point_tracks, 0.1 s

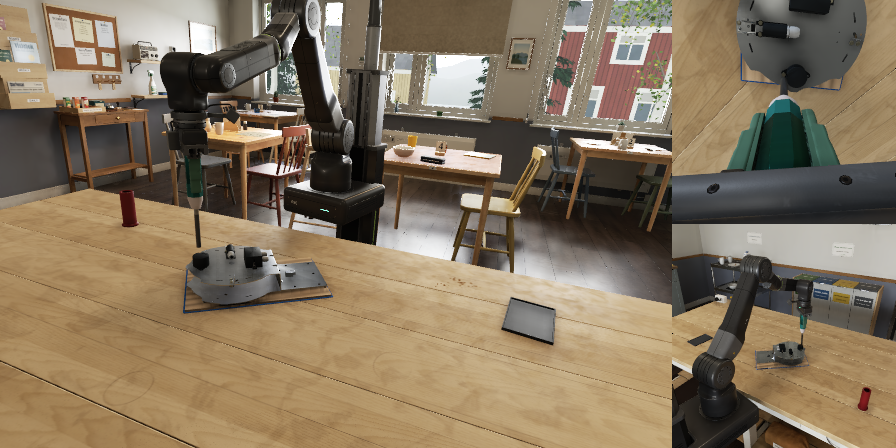R -302 -84 863, -5 94 34, 47 32 -82, 31. Base. Camera 1227, 5 -94 -34
0: (189.1, 126.3, 0.822)
1: (191.1, 180.9, 0.884)
2: (195.4, 186.7, 0.842)
base: (0.000, 0.000, 0.000)

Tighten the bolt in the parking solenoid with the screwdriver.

0: (190.1, 127.6, 0.825)
1: (193.3, 183.7, 0.874)
2: (195.0, 186.0, 0.857)
